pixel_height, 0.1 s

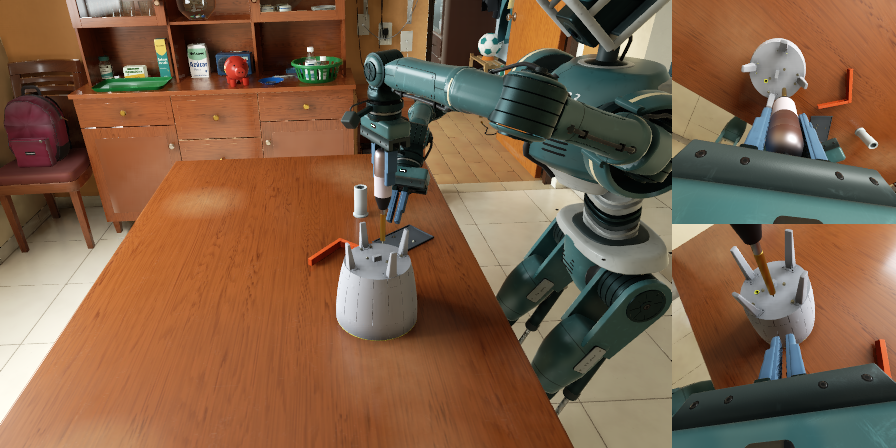R 118 538 1008, -29 70 -65, -92 0 40, 7. L 86 396 921, 1 100 0, -43 0 90, 36. Base. Camera 716, -1 48 88, 100 3 0

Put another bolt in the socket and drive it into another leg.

R399216155522512489501 L385174321500516501464 B500500500
